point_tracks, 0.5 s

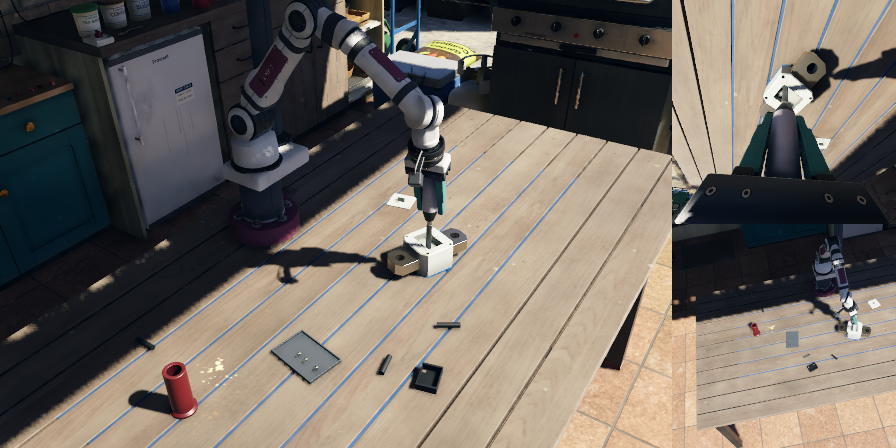R 196 -37 1301, 16 67 72, -89 -21 40, 33. Camera 860, -4 -83 -56
0: (426.6, 162.0, 1.214)
1: (442.2, 207.6, 1.290)
2: (417.9, 202.4, 1.311)

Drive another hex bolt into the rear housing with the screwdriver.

0: (415.1, 151.6, 1.180)
1: (417.2, 205.4, 1.247)
2: (408.0, 202.7, 1.256)
